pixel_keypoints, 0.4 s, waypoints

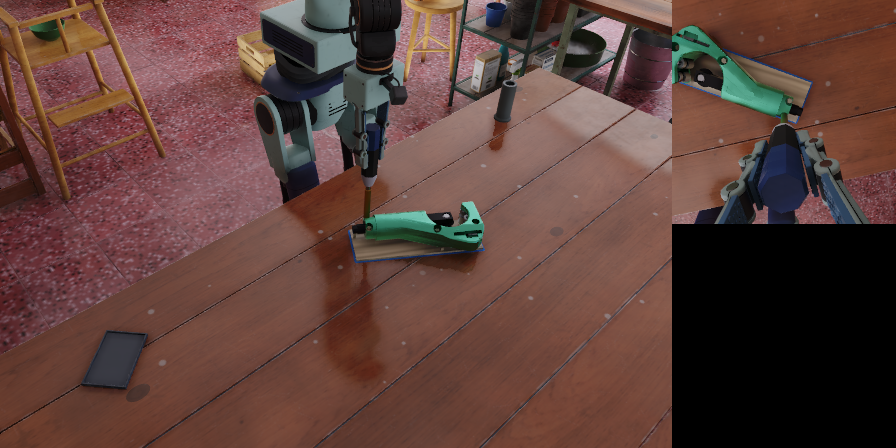R 66 -138 1129, 0 74 68, -73 46 -50, 31. Base. Camera 880, 0 -74 -68

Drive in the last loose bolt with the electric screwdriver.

R535312502536391495528397509 B500500500
